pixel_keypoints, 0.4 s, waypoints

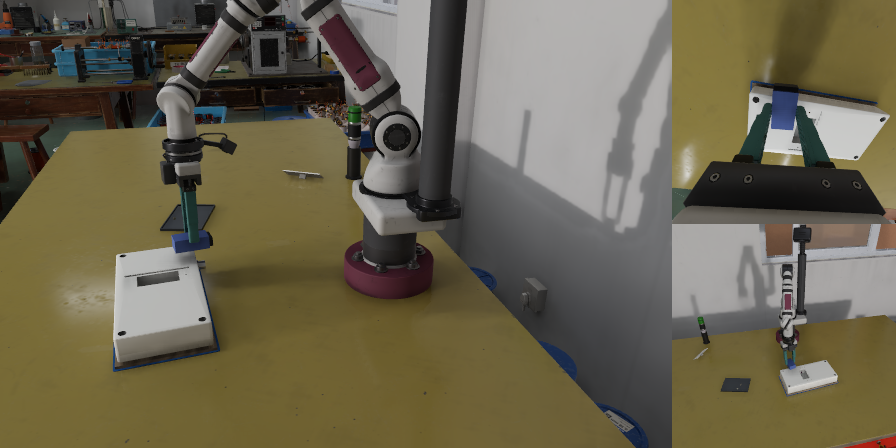R -267 14 1046, 0 93 36, 41 33 -85, 35. Camera 1303, 0 -91 -41

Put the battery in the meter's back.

R317444441322535439323550441
